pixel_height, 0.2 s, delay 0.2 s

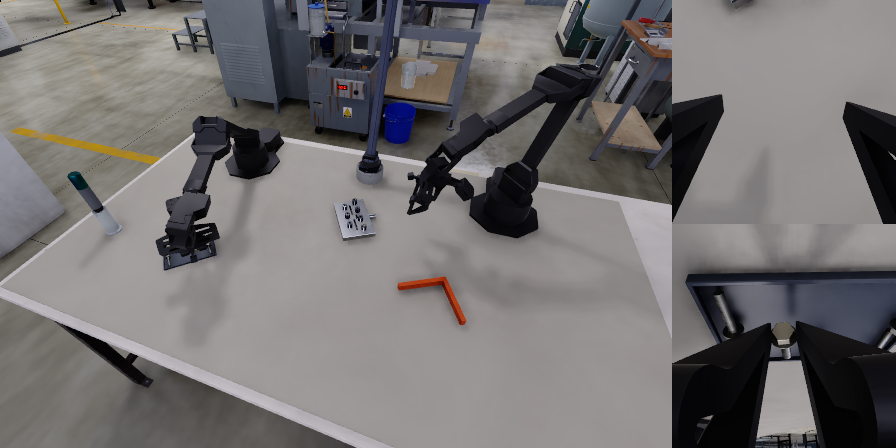R -422 700 608, -24 87 44, -90 -3 -44, 13. L 211 625 698, -30 95 10, 33 1 94, 66. Camera 738, -1 71 71, 100 2 0

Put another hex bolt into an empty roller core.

R208240057491502516495 L412204113500500500500
